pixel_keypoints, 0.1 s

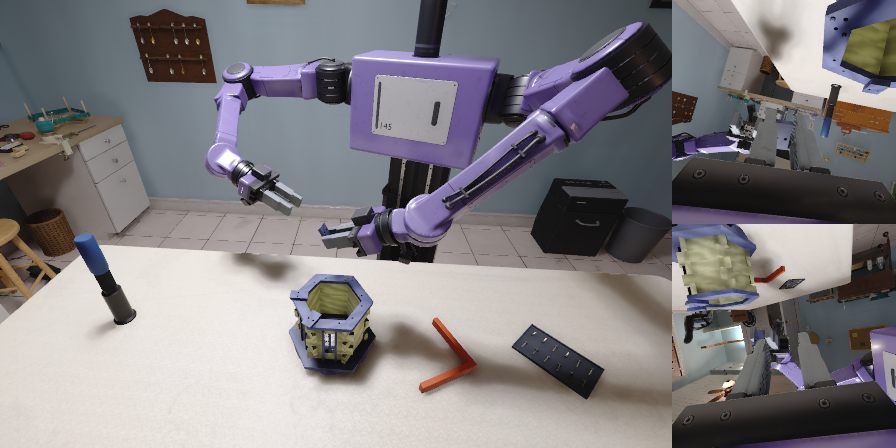R -105 -46 758, 84 52 -15, 45 -50 74, 34. L -8 29 677, -79 16 59, -40 58 -70, 19. Base. Camera 620, 1 -83 -56

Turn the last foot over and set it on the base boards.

R415432500449478500461462500 L542502487494528505499523487 B500500500
